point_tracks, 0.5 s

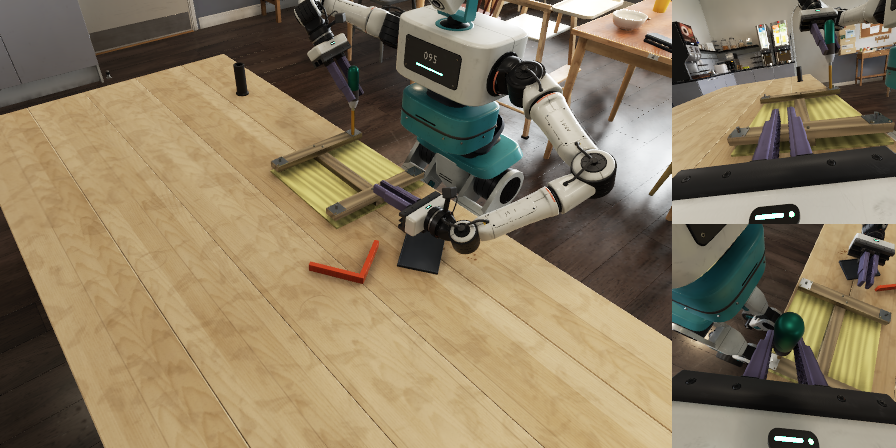R 54 -377 1448, 51 83 21, -60 53 -60, 32. L 115 -91 1258, -66 -47 59, 75 -43 50, 13. Base. Camera 839, -1 -76 -65
0: (332.3, 56.1, 1.423)
1: (358.7, 90.0, 1.464)
2: (348.3, 96.6, 1.432)
10: (416.4, 208.3, 1.188)
11: (385.0, 184.5, 1.267)
12: (375.9, 189.6, 1.250)
base: (0.000, 0.000, 0.000)

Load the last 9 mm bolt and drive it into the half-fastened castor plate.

0: (333.5, 57.0, 1.424)
1: (356.3, 93.2, 1.457)
2: (352.3, 95.7, 1.445)
10: (416.3, 208.4, 1.188)
11: (384.9, 184.5, 1.267)
12: (375.7, 189.6, 1.250)
